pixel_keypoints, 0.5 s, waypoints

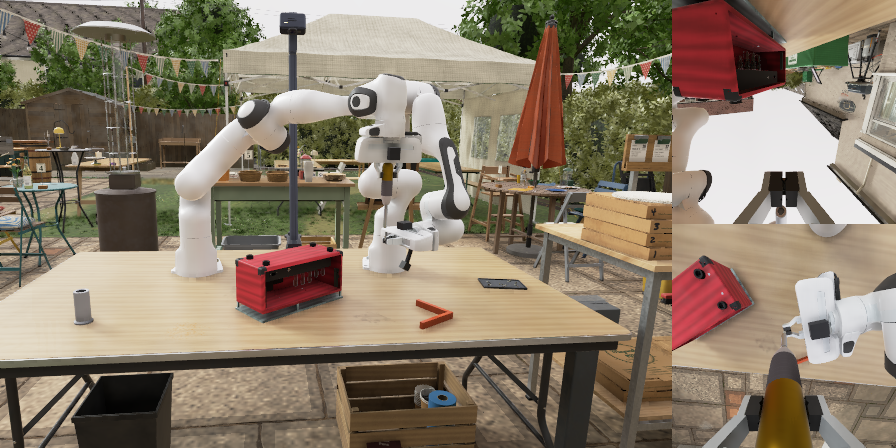R 155 -151 1391, -3 98 22, 97 -3 25, 34. L 161 52 1437, -88 12 -45, 47 18 -87, 2. Camera 1281, 2 -98 -19

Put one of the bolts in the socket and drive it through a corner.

R552372501544433502558433500 L581516500554525497548522503
